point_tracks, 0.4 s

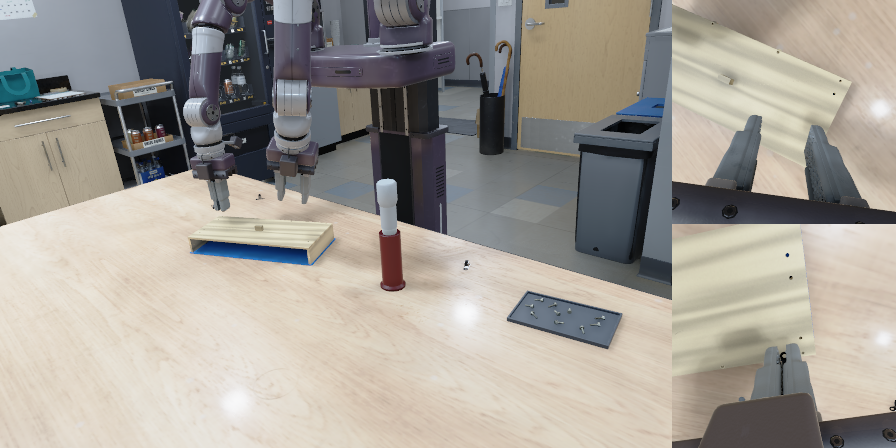R -277 -48 1233, 11 91 39, -92 -5 39, 6. L -90 -63 1068, -5 75 66, 99 14 -9, 40. Base. Camera 487, -10 -92 -39
0: (210.7, 155.7, 1.187)
1: (225.5, 203.6, 1.228)
2: (216.5, 203.2, 1.238)
10: (291.8, 144.8, 0.988)
11: (306.3, 195.2, 1.065)
12: (278.4, 191.3, 1.071)
base: (0.000, 0.000, 0.000)

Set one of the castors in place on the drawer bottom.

0: (209.9, 159.4, 1.190)
1: (224.1, 207.0, 1.232)
2: (215.8, 206.6, 1.242)
10: (301.1, 139.9, 0.961)
11: (321.1, 199.5, 1.001)
12: (297.4, 194.4, 1.034)
